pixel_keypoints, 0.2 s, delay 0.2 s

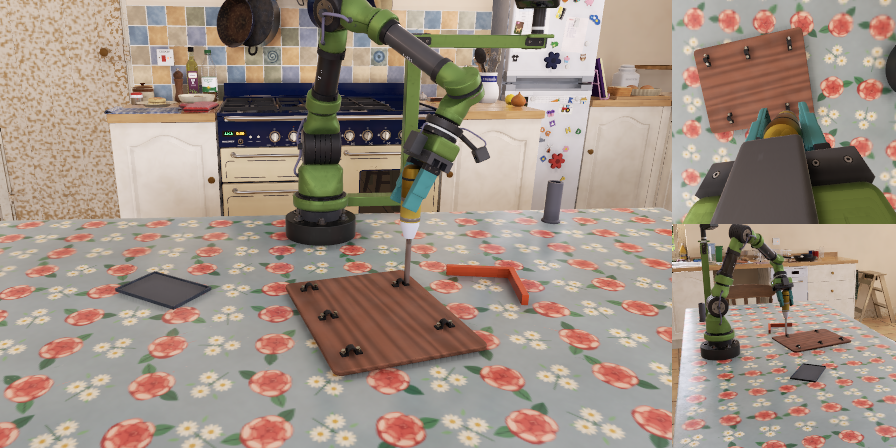R 124 -43 976, -45 88 14, -31 -30 90, 41. Camera 433, 1 -95 -31

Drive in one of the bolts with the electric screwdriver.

R599368499573465503562454494
